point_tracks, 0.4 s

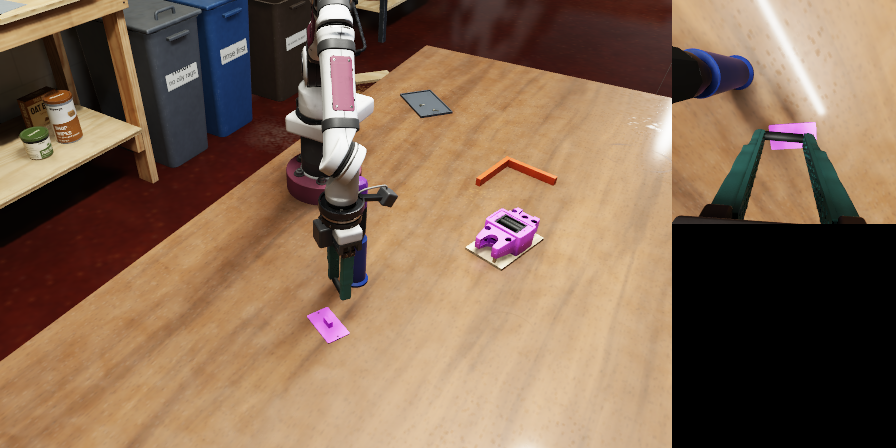R 6 97 1008, -1 78 63, 37 59 -72, 41. Camera 1528, 0 -79 -61
0: (339.8, 225.4, 0.933)
1: (331.6, 269.3, 1.030)
2: (345.4, 293.4, 0.986)

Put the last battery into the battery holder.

0: (400.5, 209.7, 0.930)
1: (387.1, 255.8, 1.026)
2: (403.2, 275.2, 0.991)
